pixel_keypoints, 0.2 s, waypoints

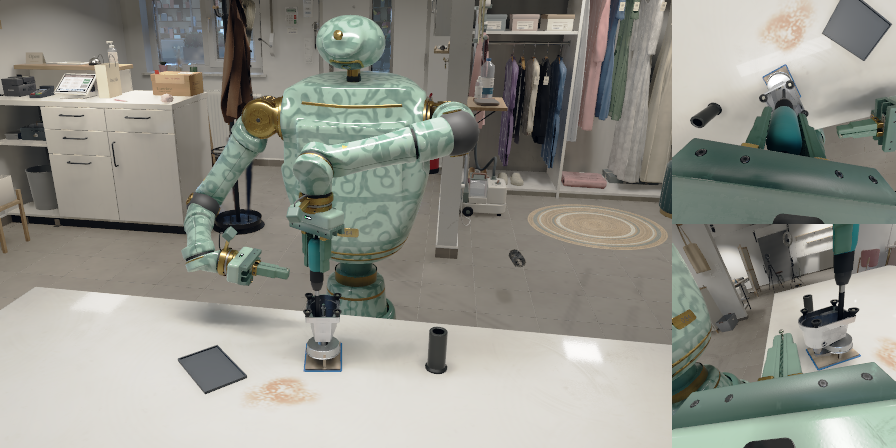R -123 116 1366, 97 18 -13, -19 34 -92, 2. L -40 81 1208, 0 94 35, -76 -23 61, 34. Base. Camera 735, 0 -94 -35

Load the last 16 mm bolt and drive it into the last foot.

R399557500447570498446574502 L476448499470526496486535501 B500500500
